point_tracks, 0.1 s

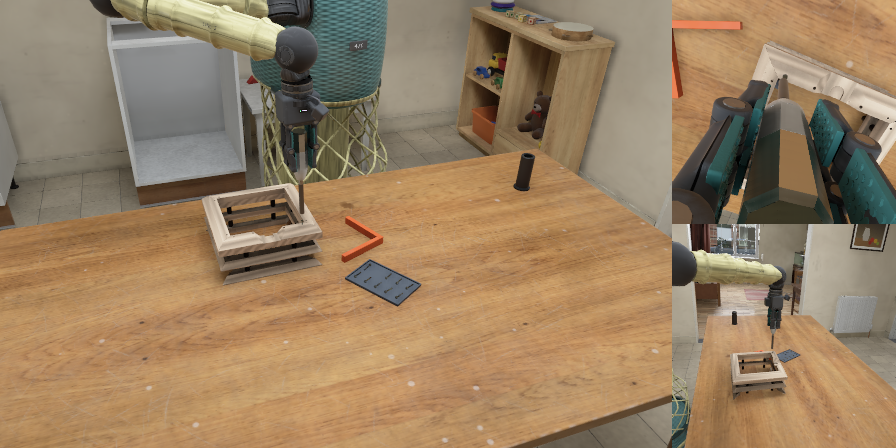R -78 -142 1219, 0 84 54, -90 23 -36, 31. Base. Camera 816, 1 -84 -54
0: (296.9, 103.9, 1.155)
1: (309.9, 155.0, 1.229)
2: (287.8, 159.5, 1.210)
base: (0.000, 0.000, 0.000)

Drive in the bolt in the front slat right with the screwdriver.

0: (296.7, 106.0, 1.158)
1: (303.1, 158.2, 1.226)
2: (294.4, 159.9, 1.219)
